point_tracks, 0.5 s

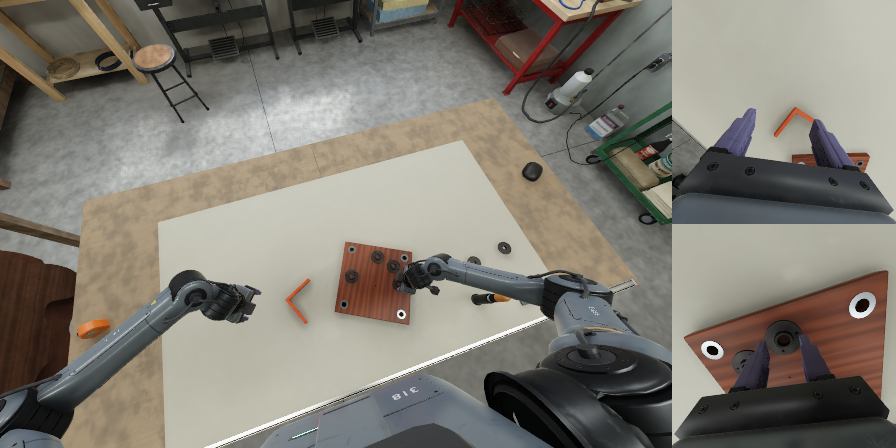R 275 247 932, 0 36 93, -28 89 -35, 44. L -286 268 747, 0 36 93, 38 -86 34, 76. Base. Camera 1023, 0 -36 -93
0: (410.0, 278.6, 0.820)
1: (402.4, 275.0, 0.943)
2: (399.6, 290.1, 0.921)
10: (234.0, 302.3, 0.635)
11: (256.2, 289.6, 0.763)
12: (241.7, 317.9, 0.731)
base: (0.000, 0.000, 0.000)

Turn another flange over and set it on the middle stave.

0: (411.9, 277.7, 0.798)
1: (403.9, 274.2, 0.921)
2: (401.2, 289.6, 0.899)
10: (233.9, 302.2, 0.635)
11: (256.1, 289.6, 0.763)
12: (241.7, 317.8, 0.731)
